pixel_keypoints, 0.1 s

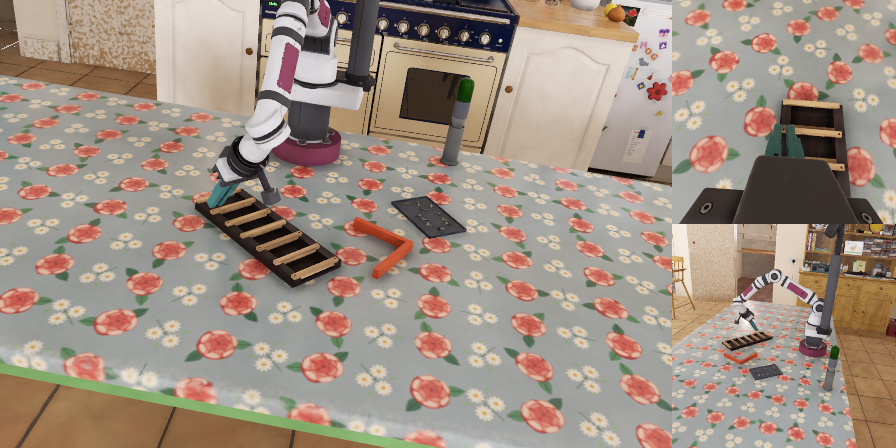R -228 -45 1179, -49 45 75, 73 -26 63, 6. Camera 644, 12 -85 -51

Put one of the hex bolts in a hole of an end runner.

R404417501376466502385463499
